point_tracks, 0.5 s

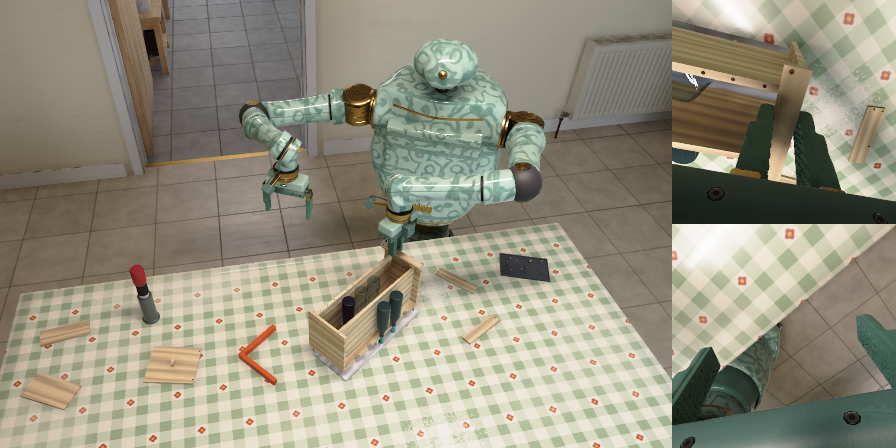R -134 -39 1648, -1 74 67, -96 -21 21, 110. L 162 68 1597, 0 74 67, 68 -49 54, 18. Base. Camera 1318, 1 -74 -67
0: (285.5, 175.0, 1.568)
1: (309.2, 213.7, 1.634)
2: (265.9, 204.4, 1.662)
10: (397.7, 215.2, 1.516)
11: (398.7, 244.5, 1.607)
12: (390.0, 251.7, 1.587)
base: (0.000, 0.000, 0.000)

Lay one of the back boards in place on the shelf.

10: (404.4, 220.0, 1.515)
11: (402.8, 251.0, 1.601)
12: (398.2, 254.8, 1.590)
